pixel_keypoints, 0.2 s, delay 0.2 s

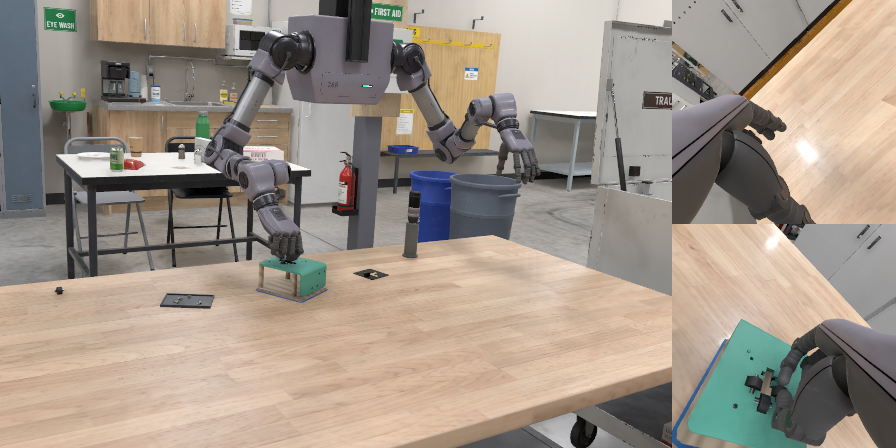R -127 92 1679, -6 97 23, 74 20 -64, 0, tips 15 36 109, 22 54 110, 5 44 68, -11 41 61, -27 39 55. L 510 -141 1979, -6 97 23, -34 -24 91, 96, tips 15 12 123, 26 -105 124, 5 -106 125, -16 -106 122, -40 -102 103. Base. Camera 560, 6 -97 -23

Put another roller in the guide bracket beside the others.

R450487501445555501451558501t501502499i500498499m500500500r500500501l500499500 L677366500661422500683432500
